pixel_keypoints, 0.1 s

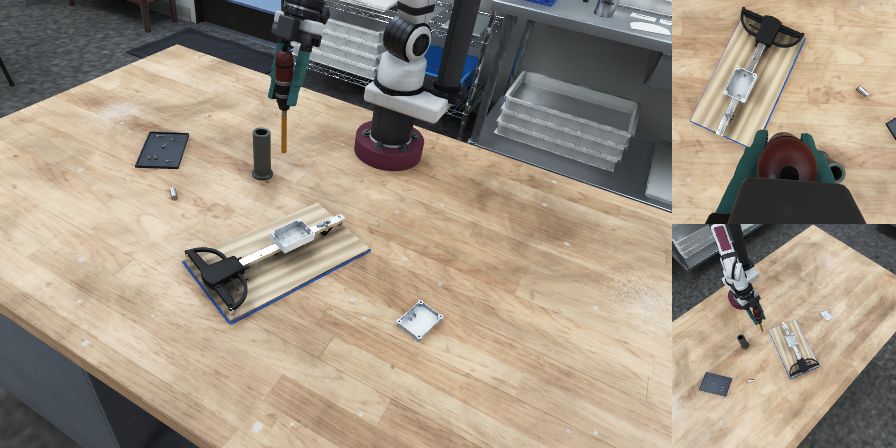R -97 -235 921, -26 89 37, -84 -39 37, 32. Camera 1448, 8 -75 -66

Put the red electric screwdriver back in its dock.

R447185533438287539429282525
